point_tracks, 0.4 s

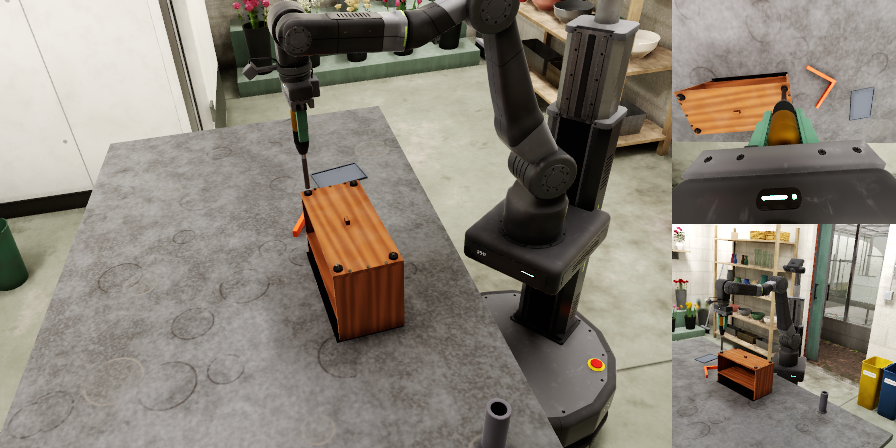R -73 -196 1178, 7 81 59, -25 -56 79, 32. Base. Camera 867, -8 -81 -59
0: (294.2, 76.3, 1.107)
1: (303.0, 136.0, 1.157)
2: (298.0, 125.5, 1.198)
base: (0.000, 0.000, 0.000)

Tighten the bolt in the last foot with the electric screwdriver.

0: (294.0, 74.7, 1.102)
1: (301.2, 131.5, 1.164)
2: (299.3, 127.5, 1.180)
